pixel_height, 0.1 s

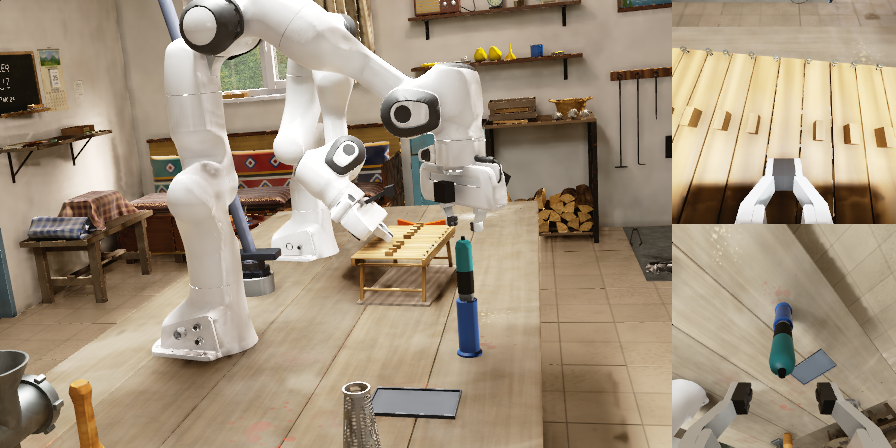R 205 323 1377, -1 100 0, 52 0 -86, 56. L 85 448 1838, 70 69 -19, -25 -1 -97, 0. Camera 579, -2 22 98, 100 9 0

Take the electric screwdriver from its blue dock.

R462233234499500500500 L387236128500500500501
